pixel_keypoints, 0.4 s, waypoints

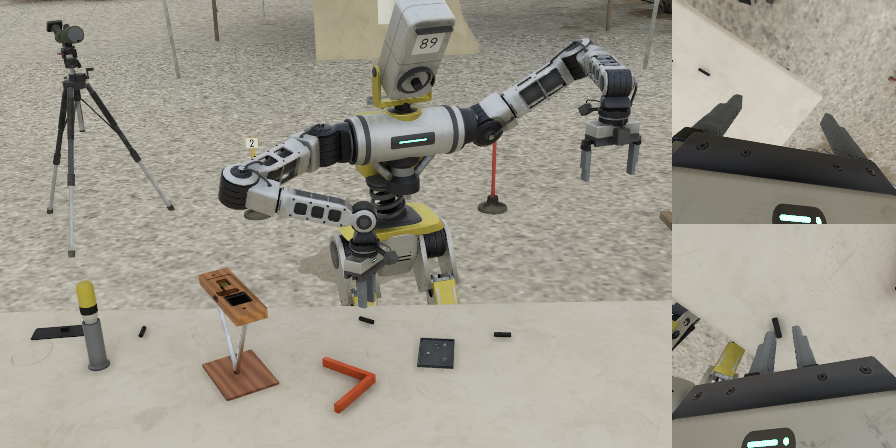R 72 178 1815, 5 93 36, -56 33 -76, 24. L 631 -120 1786, 4 92 38, 96 -14 24, 110. Base. Camera 922, -4 -93 -38

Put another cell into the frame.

R527552516533615515523626516 L774346500793416500745427500 B500500500
